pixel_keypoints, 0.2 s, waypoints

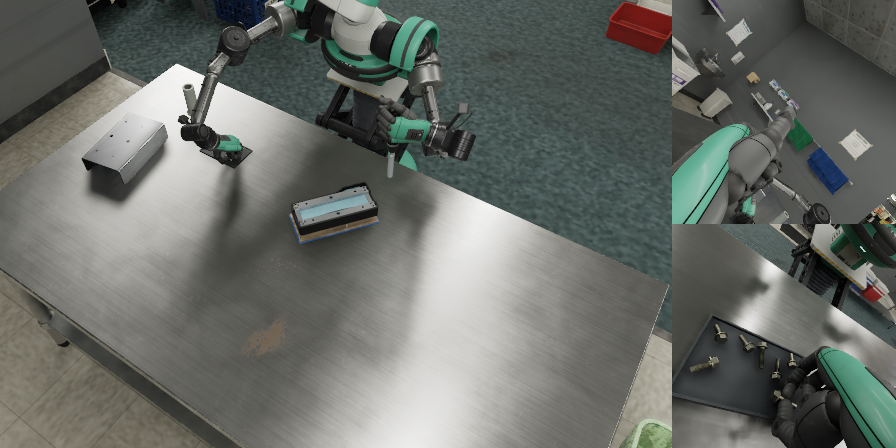R -345 -204 1913, -1 64 77, 75 -51 43, 0, tips 18 40 104, 19 55 106, 7 45 63, -10 43 56, -22 42 51. L 113 -300 1443, -56 -70 45, 81 -33 48, 0, tips 66 -95 79, 22 -43 75, 5 -41 74, -11 -38 72, -29 -43 73. Base. Camera 1349, -1 -63 -77

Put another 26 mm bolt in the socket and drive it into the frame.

R388357493391401493396397493t503512494i503488492m500499501r500500500l500500500 L575362500548315500542318500t497499500i500500497m500500495r500499497l500500499 B500500500
